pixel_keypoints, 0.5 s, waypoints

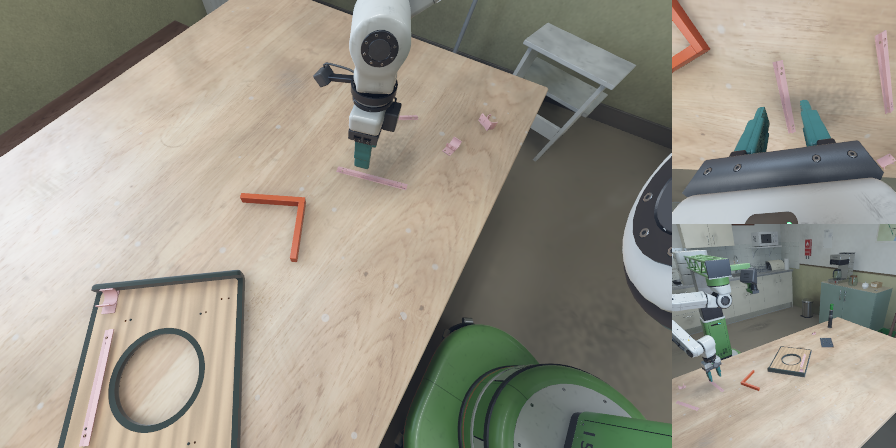R 58 -141 576, 1 45 89, 31 -85 43, 45. Base. Head -57 63. Camera 534, 0 -45 -89

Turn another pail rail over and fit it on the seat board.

R541345576530428566537395559
